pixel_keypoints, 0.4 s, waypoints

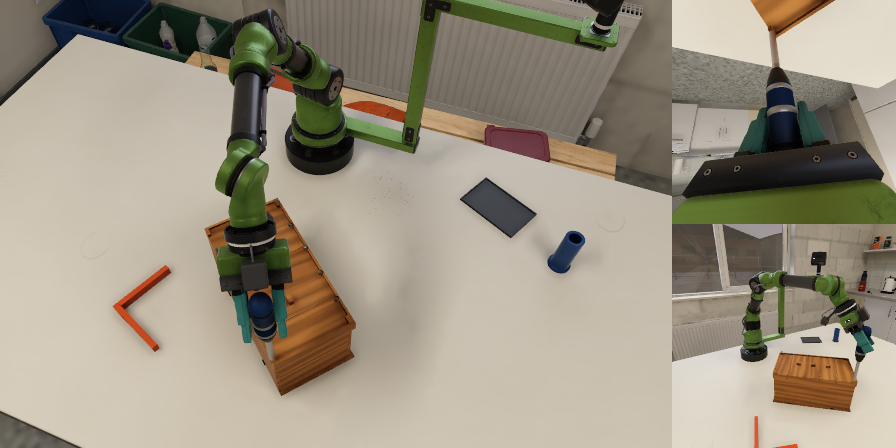R -101 147 770, 9 95 29, 99 -13 9, 38. Camera 1014, 1 -58 -82

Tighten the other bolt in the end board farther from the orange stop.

R417538506410660508445653506
